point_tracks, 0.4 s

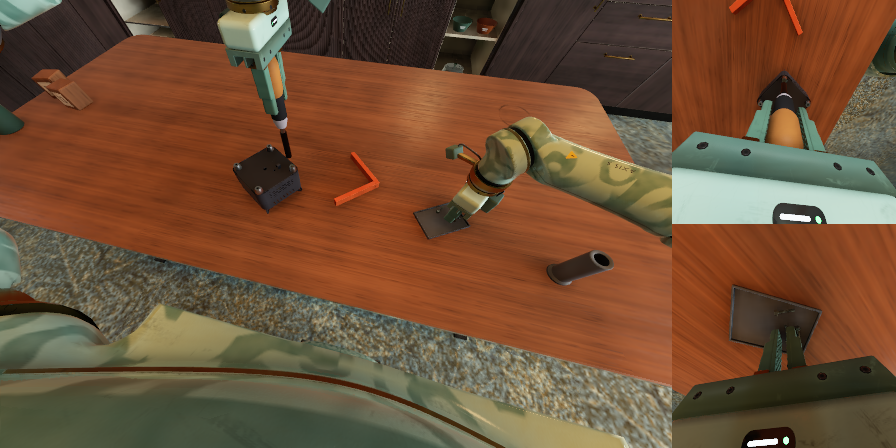R 280 -22 540, -4 47 88, 69 -62 36, 9. L -104 -215 386, -1 50 87, -25 84 -48, 34. Base. Head 14 60. Camera 482, 0 -50 -87
0: (481.8, 182.8, 0.434)
1: (448.1, 217.6, 0.535)
2: (454.2, 210.3, 0.545)
10: (252.7, 4.4, 0.282)
11: (268.4, 107.3, 0.373)
12: (280.2, 89.3, 0.399)
base: (0.000, 0.000, 0.000)
head: (0.245, 1.052)

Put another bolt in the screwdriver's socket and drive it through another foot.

0: (480.7, 183.7, 0.440)
1: (447.4, 218.0, 0.541)
2: (453.6, 210.6, 0.551)
10: (252.3, 3.5, 0.281)
11: (272.0, 101.0, 0.380)
12: (276.5, 94.2, 0.390)
